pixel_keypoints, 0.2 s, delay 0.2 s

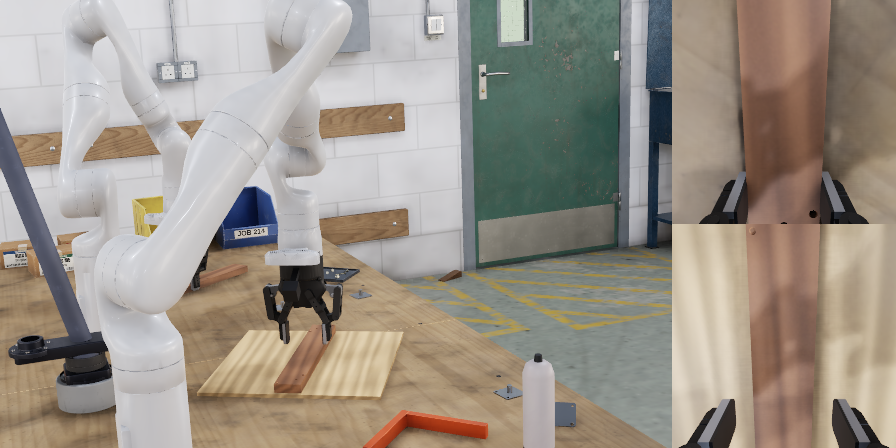R -53 188 1652, 5 98 21, -98 1 19, 63. L -339 124 2162, 6 98 21, -80 -8 60, 43. Camera 584, -5 -98 -21

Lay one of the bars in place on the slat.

R465543497492644497446642498 L346489498342565497359568499
